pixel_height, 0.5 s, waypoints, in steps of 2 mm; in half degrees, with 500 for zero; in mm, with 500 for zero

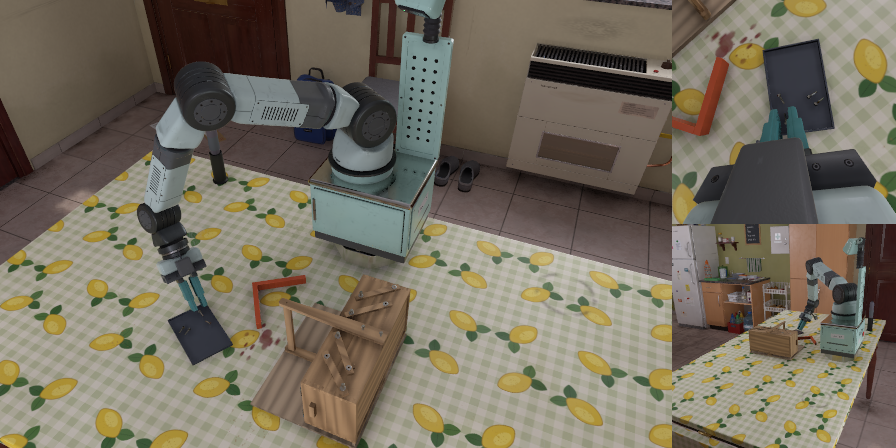R -336 936 833, 33 82 -47, -82 0 -57, 13. Camera 1735, -1 64 76, 100 2 0

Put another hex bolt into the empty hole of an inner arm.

R198307391500496500500
